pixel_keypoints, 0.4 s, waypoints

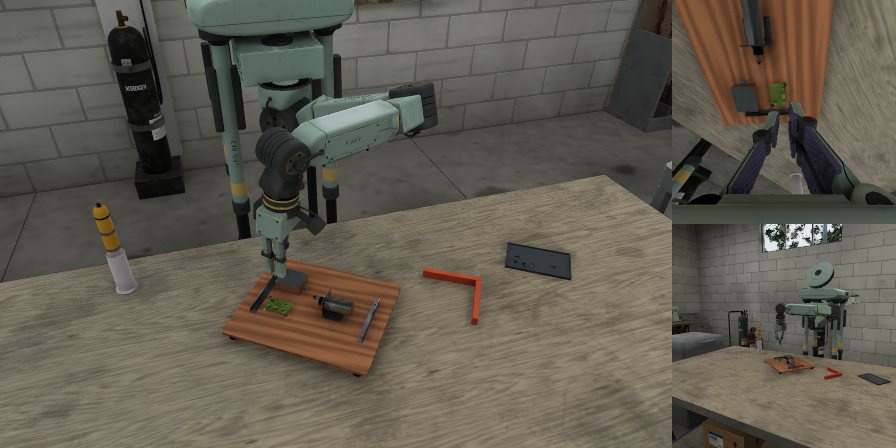R -112 76 958, -11 77 63, -40 54 -74, 12. Base. Camera 779, -1 -81 -58

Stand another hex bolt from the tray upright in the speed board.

R455561570455617564448632565 B500500500
